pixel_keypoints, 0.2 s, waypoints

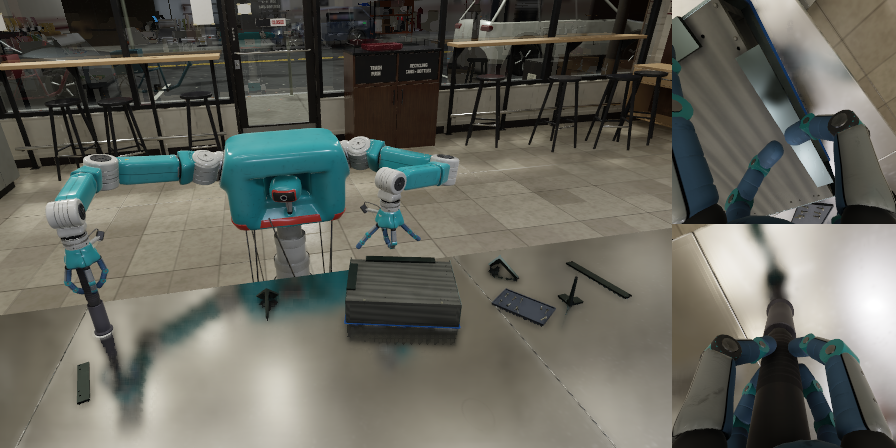R -648 166 1158, 4 89 45, 62 33 -71, 25, tips 0 -18 122, 14 0 123, 0 20 122, -24 0 122. L 163 67 1342, 3 89 45, -21 -43 88, 7, tips 0 10 111, 96 0 108, 0 -10 111, -95 0 110. Base. Camera 793, -3 -89 -45

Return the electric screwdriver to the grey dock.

R243534500255586503260599498t500498500i504500500m500503500r498500500 L552478500550529497553533503t500500500i500500500m500500500r498500498 B500500500
